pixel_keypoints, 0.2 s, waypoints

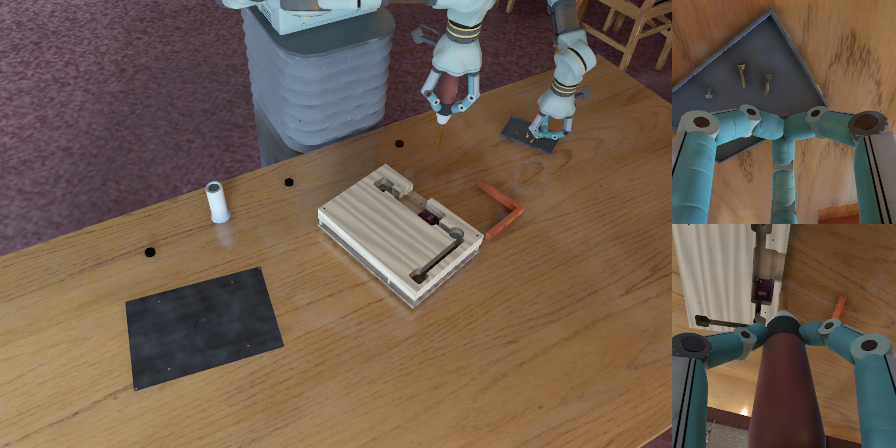R 225 -244 1071, -1 63 77, 93 -28 24, 26, tips 0 -22 145, 20 11 146, -15 8 144. L 571 -243 1460, -1 64 77, 81 46 -37, 0, tips 0 7 132, 7 -4 132, -7 -5 132. Base. Camera 1002, 1 -64 -77

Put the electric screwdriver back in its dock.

R630200481611287485625282481t501527485i470479477m523487484 L723303488712360488704356488t500498498i496503497m503503498 B500500500
